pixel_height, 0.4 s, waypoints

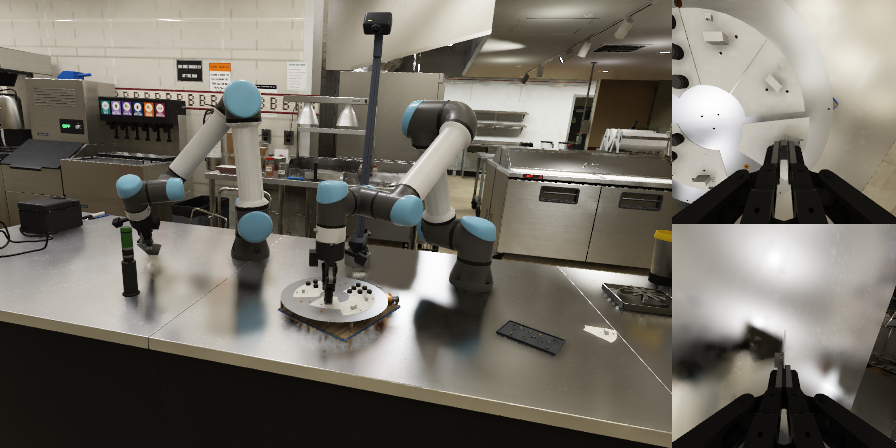R -664 456 1421, -8 82 56, -11 -57 81, 0. L 2 443 991, 1 100 0, 9 -1 -100, 7. Camera 532, 1 25 97, 100 -5 0

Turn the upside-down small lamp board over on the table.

R148240074500500500499 L327294085500500500497
